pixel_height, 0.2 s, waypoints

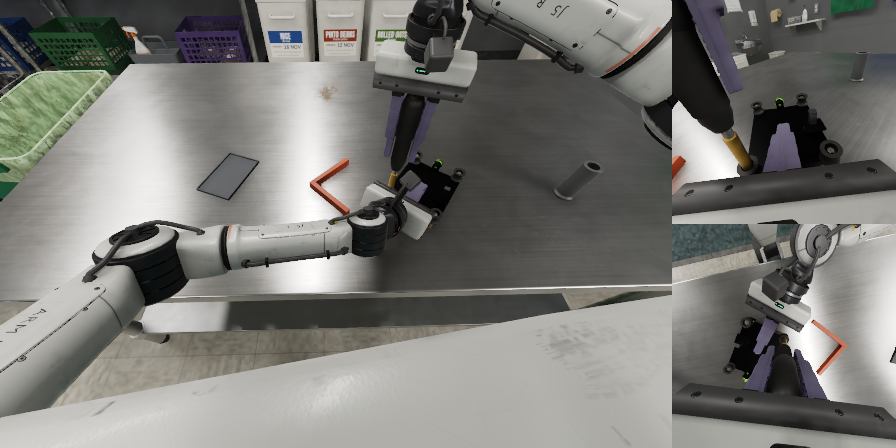R 122 311 377, 0 100 0, -95 0 32, 34. L 196 434 391, 57 40 72, 78 0 -62, 0. Camera 478, 0 83 56, 100 0 0

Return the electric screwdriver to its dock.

R402142184500501500490 L419188043499500500500
